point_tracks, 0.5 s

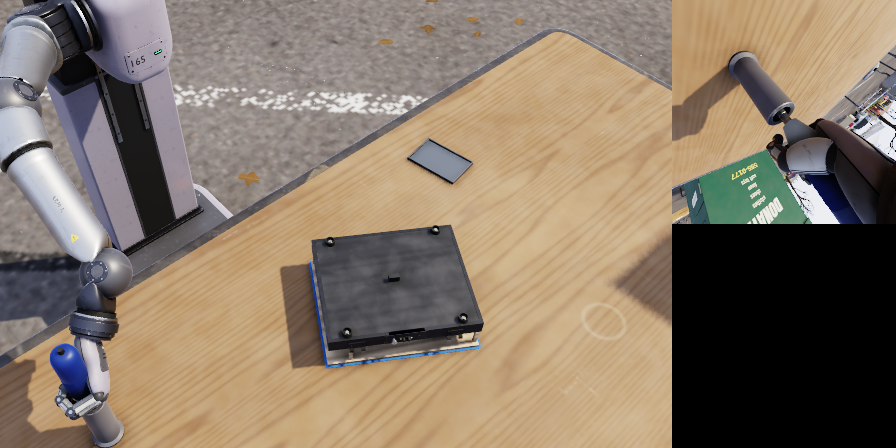R -383 256 940, -74 66 -14, 66 75 -2, 0, tips 33 51 87, 17 31 67, 5 29 66, -8 26 62. Base. Camera 1788, 1 -64 -77
0: (121.6, 352.1, 0.956)
1: (47.1, 406.9, 0.940)
2: (56.8, 418.1, 0.940)
3: (0.033, 0.051, 0.087)
4: (0.017, 0.031, 0.067)
5: (0.005, 0.029, 0.066)
6: (-0.008, 0.026, 0.062)
base: (0.000, 0.000, 0.000)

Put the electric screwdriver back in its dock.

0: (122.2, 354.2, 0.962)
1: (48.5, 408.9, 0.946)
2: (58.2, 419.9, 0.946)
3: (0.028, 0.062, 0.081)
4: (0.017, 0.037, 0.042)
5: (0.006, 0.037, 0.041)
6: (-0.008, 0.036, 0.038)
